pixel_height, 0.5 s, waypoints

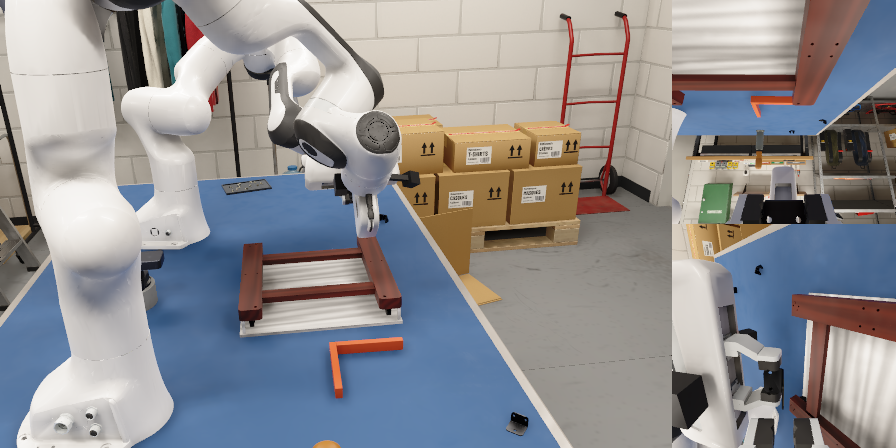R 32 392 1104, -9 63 77, 7 78 -62, 12. L 26 419 1162, 9 63 -77, 99 0 12, 25. Camera 618, -1 38 93, 100 3 0

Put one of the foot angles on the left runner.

R356199205500500500500 L354197199500500500496
